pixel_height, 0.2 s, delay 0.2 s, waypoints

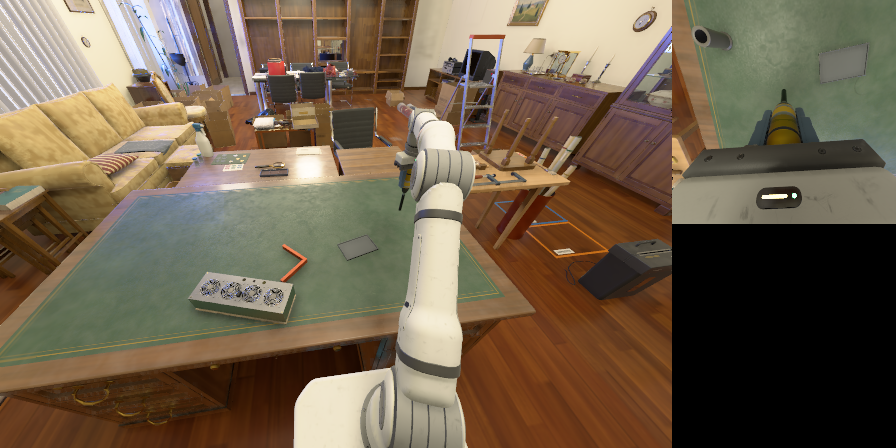R 267 447 738, 0 100 1, -95 0 -31, 33. Base. Camera 709, 0 66 75, 100 0 0

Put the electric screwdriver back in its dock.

R433184270500536500467 B500500500
